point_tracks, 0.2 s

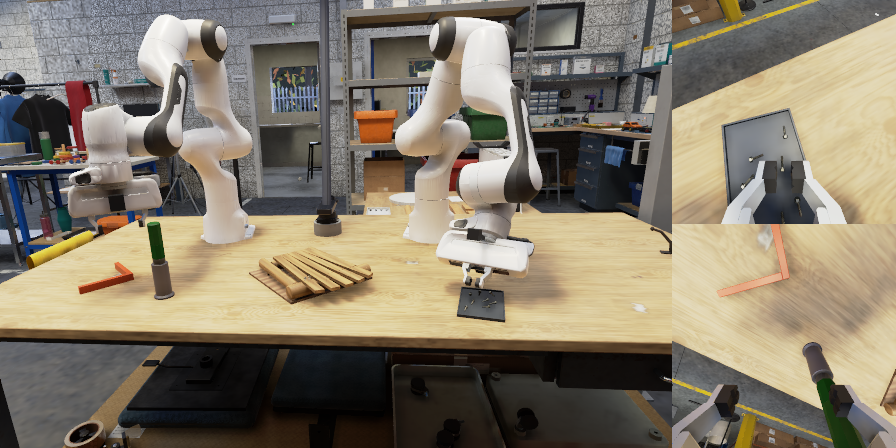R -528 2 1038, 3 97 26, 88 -15 45, 80. L 307 127 943, -40 83 -39, -82 -13 56, 12. Camera 436, -4 -96 -26
0: (111.4, 175.3, 1.007)
1: (96.7, 227.1, 1.015)
2: (141.8, 220.9, 1.060)
10: (486.6, 234.6, 0.990)
11: (465.7, 278.5, 0.952)
12: (480.1, 281.4, 0.934)

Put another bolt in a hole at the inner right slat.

0: (111.1, 175.3, 1.007)
1: (96.7, 227.2, 1.016)
2: (141.7, 220.8, 1.060)
10: (486.4, 238.8, 0.992)
11: (465.5, 282.6, 0.954)
12: (479.9, 285.6, 0.936)
